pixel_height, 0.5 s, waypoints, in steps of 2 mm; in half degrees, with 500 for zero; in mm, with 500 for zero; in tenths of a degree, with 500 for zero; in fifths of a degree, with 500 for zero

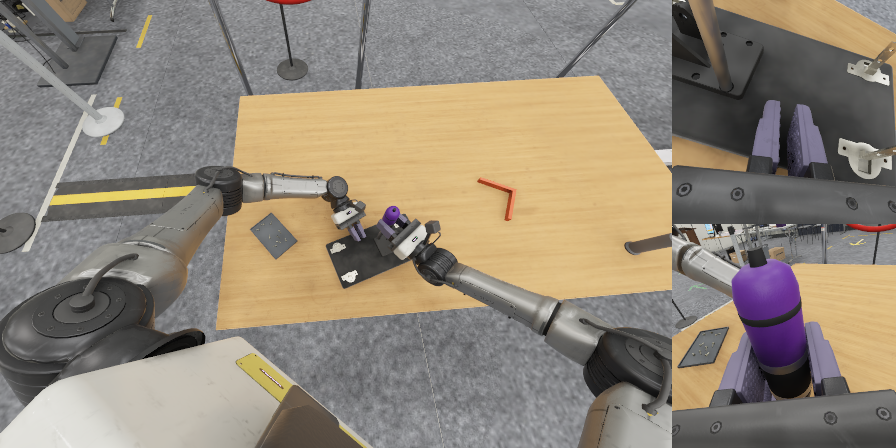R 141 568 236, -67 0 74, 74 0 67, 36. L 77 708 238, 48 45 -75, -84 1 -54, 11. Base. Head 34 68. Camera 1503, 0 93 37, 100 0 0

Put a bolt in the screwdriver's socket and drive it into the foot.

R386220465500500500465 L357235396501500501500
